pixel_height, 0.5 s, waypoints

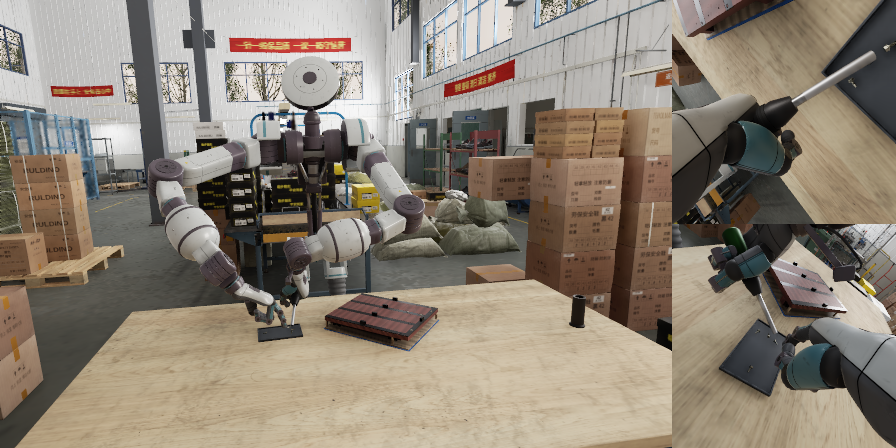R -263 583 1267, -1 100 0, 98 1 21, 0, tips 44 95 117, 40 136 150, 8 50 80. L -225 566 1494, -73 56 40, -69 -60 -41, 0, tips 48 -76 128, 30 -51 81, 8 -50 81. Base. Camera 630, -1 19 98, 100 3 0

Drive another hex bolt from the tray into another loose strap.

R259328045500509500500t500500500i500500500m500500500 L278298064498490515500t499497498i501493491m499494493 B500500500
